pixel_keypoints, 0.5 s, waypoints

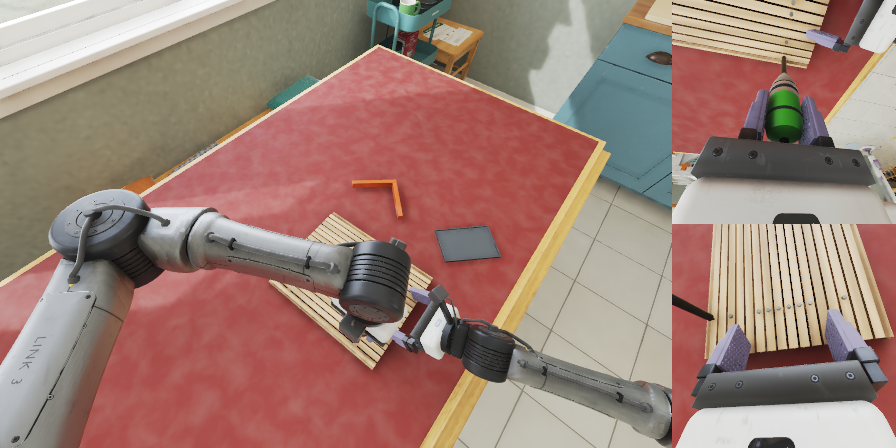R 149 194 632, -66 -17 73, 63 -66 42, 94. L 45 159 478, 0 54 84, 77 53 -34, 37. Base. Head 0 58. Camera 685, 0 -54 -84

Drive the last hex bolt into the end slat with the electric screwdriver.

R620668500553663500580602501 L534607498538657502515629495 B500500500 E499500
